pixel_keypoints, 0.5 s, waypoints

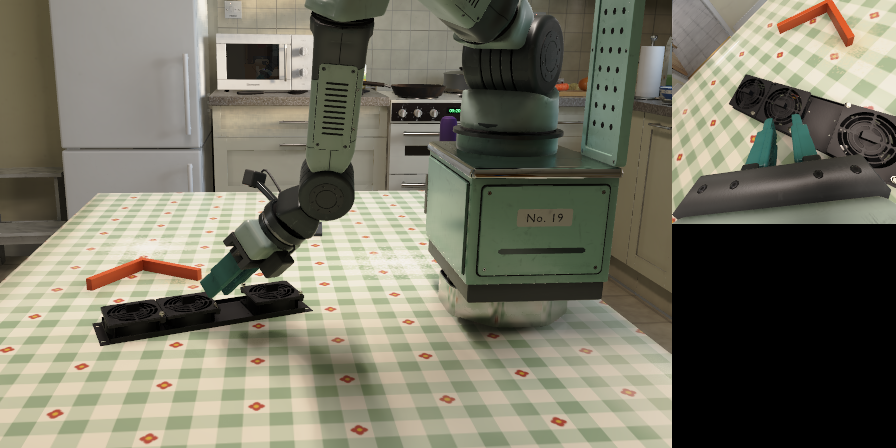R -165 85 997, -69 61 39, 48 -3 88, 24. Camera 400, 1 -97 -25

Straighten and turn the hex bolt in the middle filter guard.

R390473517370598505392587502
